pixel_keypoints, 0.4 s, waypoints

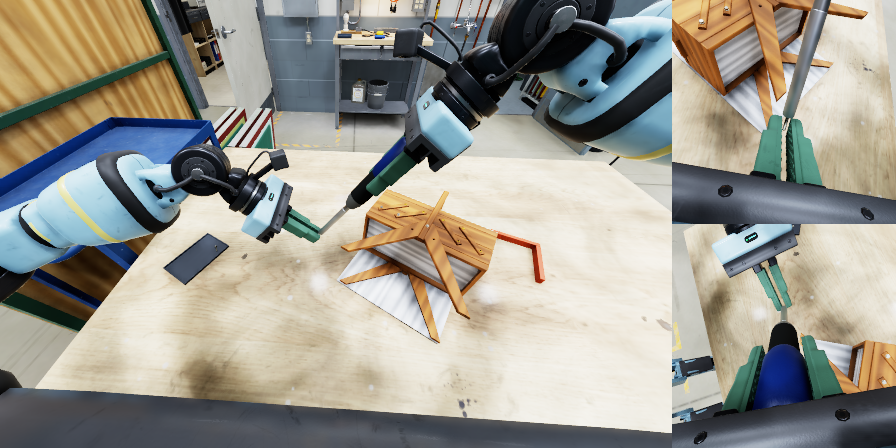R 62 -67 331, -57 52 63, 20 -66 73, 34. L -45 18 436, 74 48 47, -6 74 -67, 6. Base. Head 3 48. Camera 547, 0 -67 -74

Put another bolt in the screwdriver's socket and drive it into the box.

R634298438553425461555404446 L408452473465514472467496483 B500500500
